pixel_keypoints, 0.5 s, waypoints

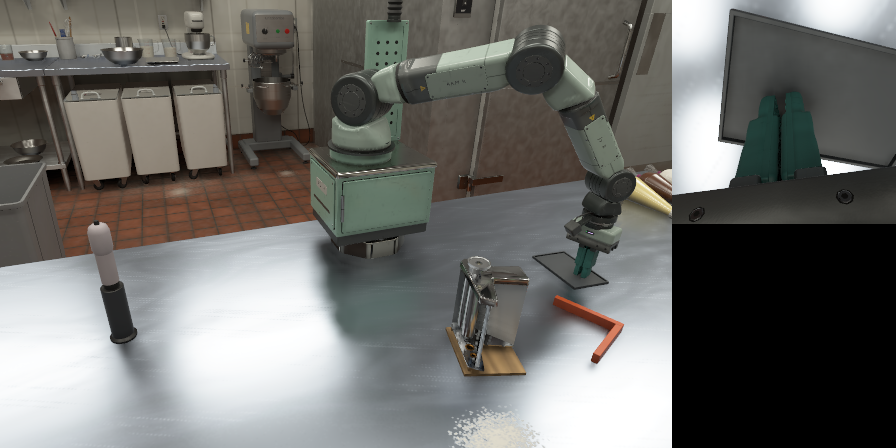R 583 109 1069, -2 90 44, -63 -35 69, 6. Camera 579, 1 -90 -44

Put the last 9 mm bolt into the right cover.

R746455419730538375721533372
